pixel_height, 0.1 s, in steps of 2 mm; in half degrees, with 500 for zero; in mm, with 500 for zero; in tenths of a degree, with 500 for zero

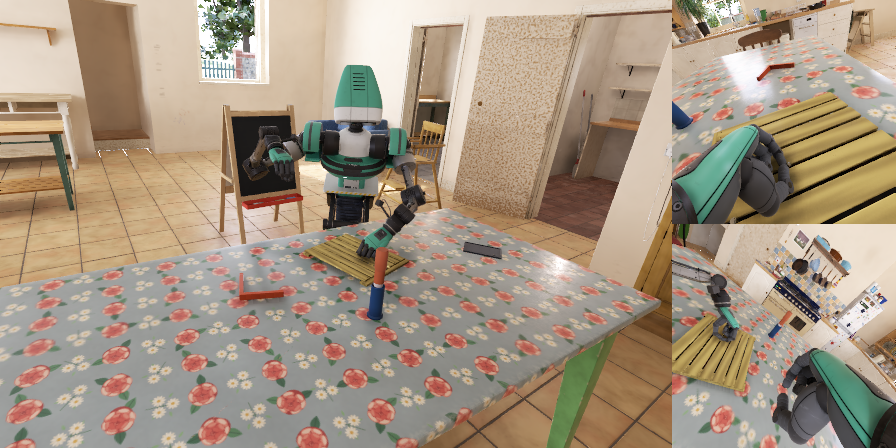R -158 415 1391, 13 97 -21, 50 -25 -83, 1, tips 18 35 106, 18 59 108, 6 44 74, -10 40 66, -21 39 59. L 141 651 1280, -30 91 28, 68 0 73, 0, tips 18 -41 105, 19 -54 107, 6 -44 63, -10 -43 56, -22 -42 51. Base. Camera 1424, 2 38 92, 100 -6 0

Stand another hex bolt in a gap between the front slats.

R287182504500500500501t500499500i500500500m500500500r500501499l500500500 L361255385500500500500t500497498i500502499r500501500l500500500
